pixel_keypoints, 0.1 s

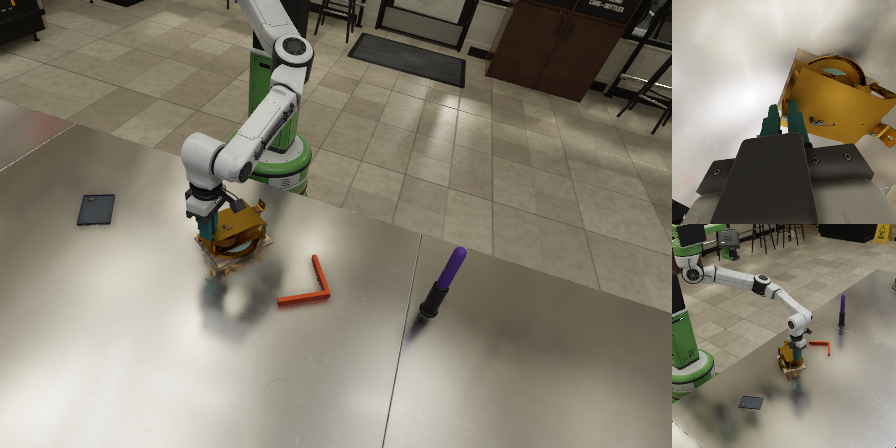R -309 17 1014, -17 72 67, 31 -61 73, 15. Base. Camera 846, 17 -72 -68

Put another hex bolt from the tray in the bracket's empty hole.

R371453500371513505374506495 B500500500
